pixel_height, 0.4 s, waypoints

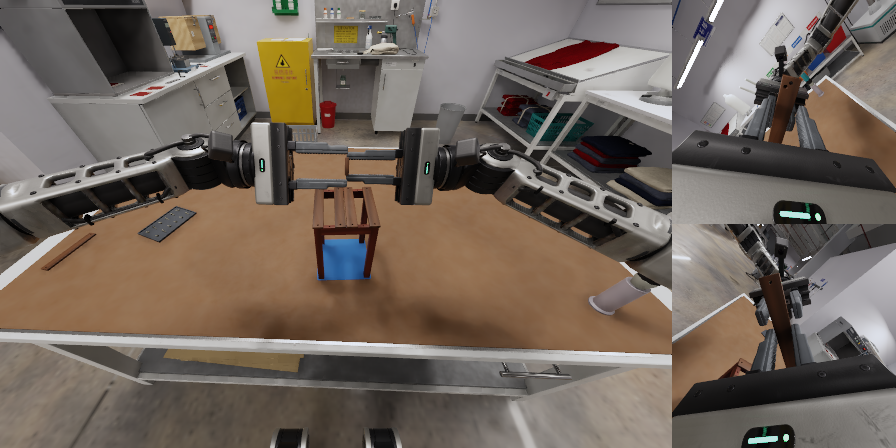R 28 182 318, -100 1 4, 2 -87 50, 22. L 5 169 296, 100 0 -4, -2 86 -50, 36. Base. Head 0 44. Camera 527, 0 70 72, 100 0 0

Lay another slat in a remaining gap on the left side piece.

R353174318512486454497 L305165359 B500500500
